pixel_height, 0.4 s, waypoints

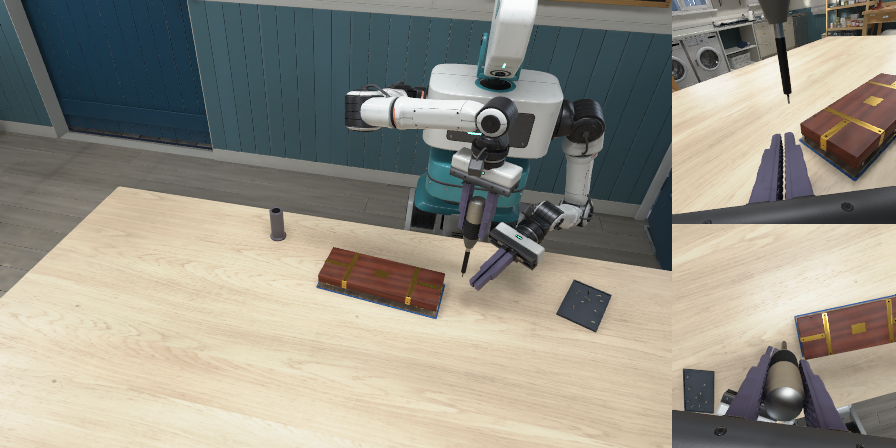R 300 664 828, 1 100 0, -77 1 64, 37. L 345 849 842, -75 37 -55, -59 1 81, 4. Base. Camera 938, 0 62 78, 100 0 0

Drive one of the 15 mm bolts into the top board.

R437239239501523500463 L489282102489511476504 B500500500
